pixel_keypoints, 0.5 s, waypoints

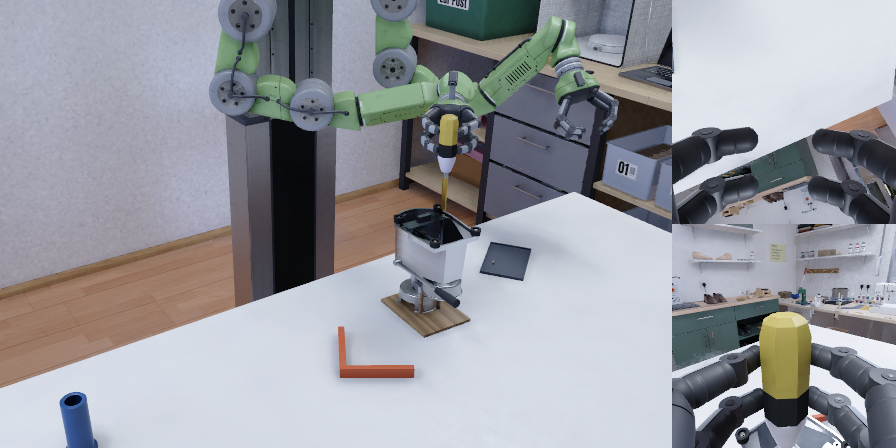R 213 -160 1405, -16 50 -85, -99 -9 14, 26, tips 18 -20 145, 18 22 146, -18 22 146, -18 -20 145. L 570 -199 1652, 24 93 -26, 96 -26 -5, 34, tips 18 25 131, 18 -25 130, -18 -25 131, -18 25 131. Base. Camera 1597, 1 -89 -45

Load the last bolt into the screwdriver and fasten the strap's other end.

R614327496620363496603361495t500531484i501453469m501452469r501544473 L736294500764361500743369500t500500500i500500500m500500500r500500500 B500500500
